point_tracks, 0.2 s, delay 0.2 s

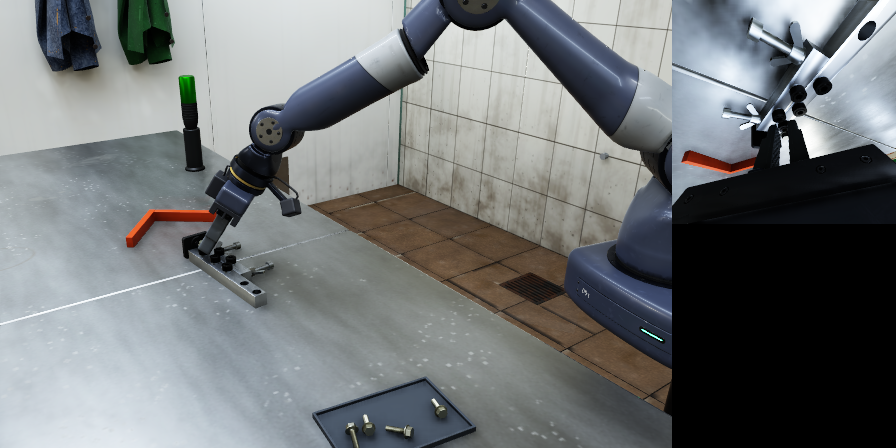R -205 30 995, -53 77 35, -8 37 -93, 14. Base. Camera 1218, 0 -92 -39
0: (243.6, 182.5, 0.953)
1: (211.0, 237.4, 1.011)
2: (205.3, 245.6, 0.980)
base: (0.000, 0.000, 0.000)

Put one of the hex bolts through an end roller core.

0: (244.0, 183.0, 0.954)
1: (210.3, 239.5, 1.005)
2: (207.0, 244.4, 0.986)
